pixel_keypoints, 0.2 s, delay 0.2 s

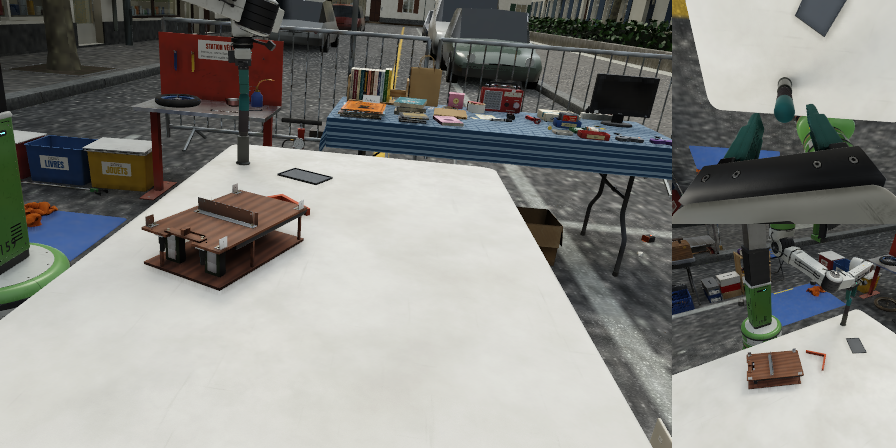R -292 -434 1766, -3 93 37, 14 37 -92, 61. Base. Camera 1266, 7 -93 -36

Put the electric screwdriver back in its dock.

R407215491408272494408278489
